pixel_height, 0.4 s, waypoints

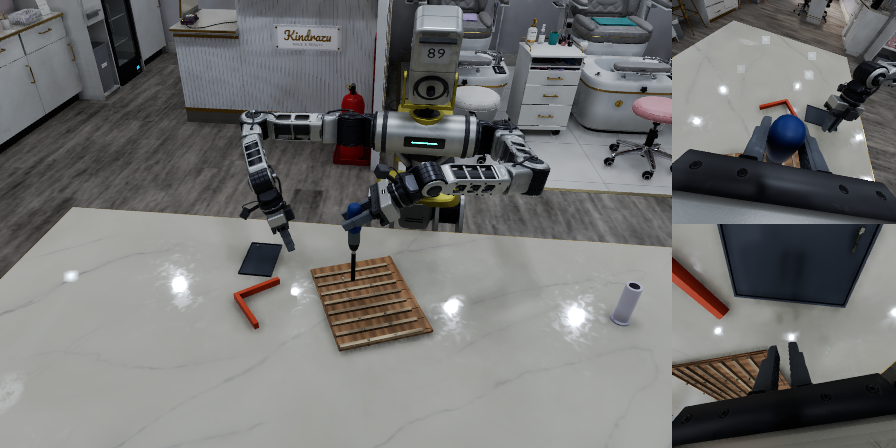R -128 878 1174, 33 94 -12, -14 17 97, 14. L 30 661 982, -85 53 1, 1 0 100, 34. Base. Camera 940, 0 57 82, 100 0 0

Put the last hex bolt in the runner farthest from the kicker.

R263234059518510453500 L347219280500500500466 B500500500
